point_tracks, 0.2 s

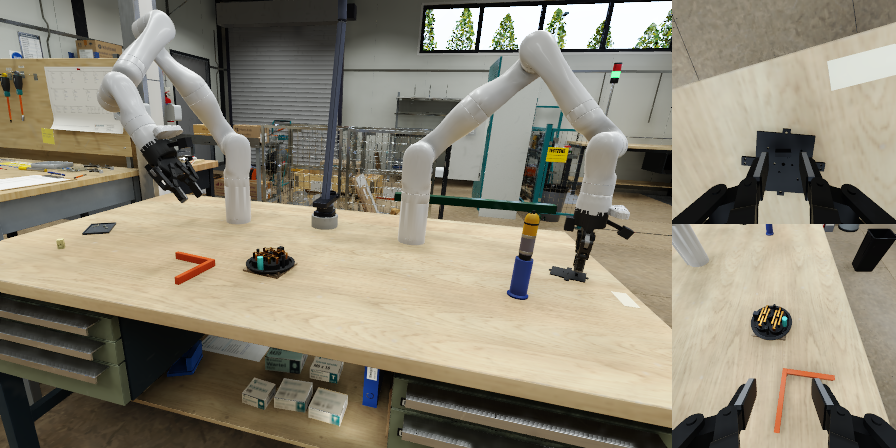R -387 -83 957, 57 82 8, -26 27 -93, 58. L 667 102 1000, -4 96 28, -51 23 -83, 34. Camera 410, 3 -96 -29
0: (159.6, 153.2, 0.947)
1: (196.6, 188.5, 0.994)
2: (177.7, 194.2, 0.921)
10: (588.9, 218.0, 0.965)
11: (579.1, 263.2, 0.977)
12: (578.2, 257.1, 1.022)

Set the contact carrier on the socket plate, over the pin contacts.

10: (587.7, 222.3, 0.969)
11: (578.1, 267.3, 0.981)
12: (577.2, 261.1, 1.025)
